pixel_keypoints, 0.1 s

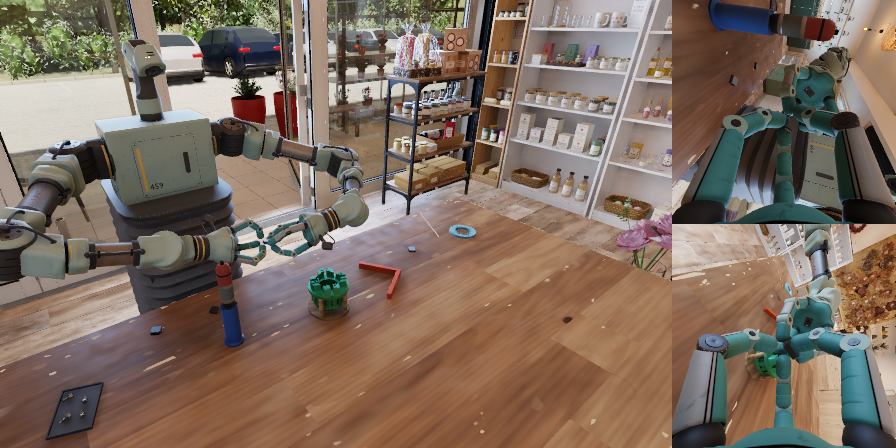R -191 47 1037, 79 -6 61, 59 -22 -78, 18, tips 0 -17 132, 15 8 133, -15 8 133. L -163 54 1039, -88 39 -27, 11 -40 -91, 15, tips 0 20 146, 6 -4 141, -17 -10 147. Base. Camera 1460, -1 -89 -46

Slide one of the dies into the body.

R373533486415529490422524484t500501500i501500500m500500500 L478503500437527506437532494t500492496i500501500m508512495
